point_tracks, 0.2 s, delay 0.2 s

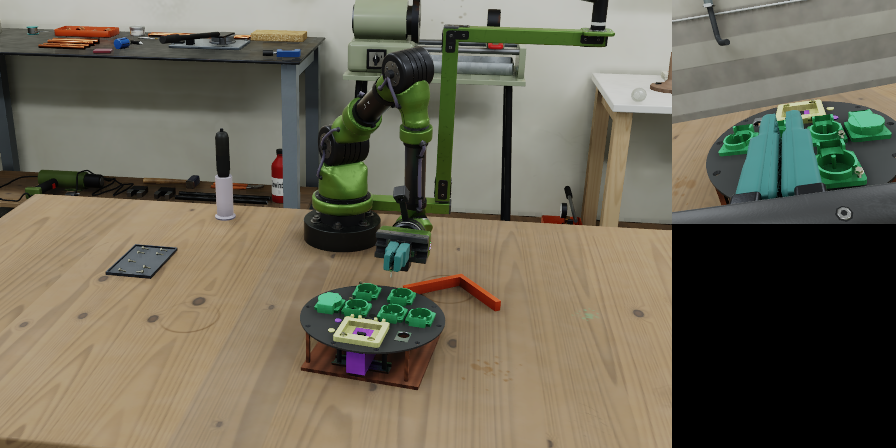R 98 64 1461, -25 28 -93, -97 -12 23, 6. Camera 1466, 1 -93 -36
0: (404.3, 239.6, 1.572)
1: (399.5, 261.4, 1.458)
2: (384.5, 259.4, 1.463)

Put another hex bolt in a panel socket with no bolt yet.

0: (407.2, 247.7, 1.576)
1: (406.0, 271.0, 1.461)
2: (386.8, 268.4, 1.468)
